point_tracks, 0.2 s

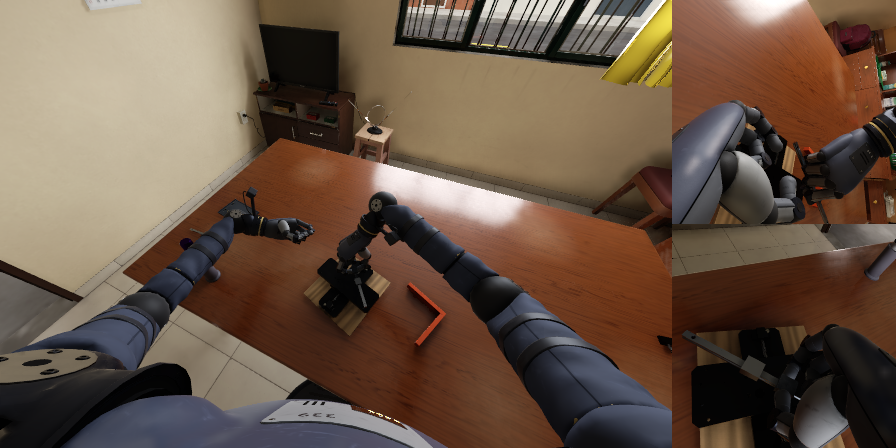R 57 144 668, 18 80 57, -96 26 -7, 2, tips 18 35 106, 18 60 107, 6 45 63, -10 43 56, -22 42 51. L -80 39 676, 83 43 -37, -49 23 -84, 16, tips 17 -25 106, 17 -68 107, 6 -44 74, -10 -40 66, -21 -39 59. Base. Head 9 50. Camera 699, 0 -64 -77
0: (348.5, 240.9, 0.599)
1: (357.8, 270.4, 0.668)
2: (350.7, 272.4, 0.667)
3: (0.018, 0.035, 0.106)
4: (0.018, 0.060, 0.107)
5: (0.006, 0.045, 0.063)
6: (-0.010, 0.043, 0.056)
7: (-0.022, 0.042, 0.051)
10: (279.1, 219.2, 0.720)
11: (304.7, 237.6, 0.661)
12: (311.8, 234.3, 0.691)
13: (0.017, -0.025, 0.106)
14: (0.017, -0.068, 0.107)
15: (0.006, -0.044, 0.074)
16: (-0.010, -0.040, 0.066)
17: (-0.021, -0.039, 0.059)
base: (0.000, 0.000, 0.000)
head: (0.163, 0.873)

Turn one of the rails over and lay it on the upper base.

0: (347.2, 242.2, 0.599)
1: (354.5, 267.7, 0.681)
2: (348.8, 270.7, 0.676)
3: (0.020, 0.046, 0.100)
4: (0.020, 0.050, 0.102)
6: (-0.011, 0.043, 0.056)
7: (-0.021, 0.042, 0.051)
16: (-0.010, -0.040, 0.065)
17: (-0.021, -0.039, 0.060)
base: (0.000, 0.000, 0.001)
head: (0.161, 0.873)
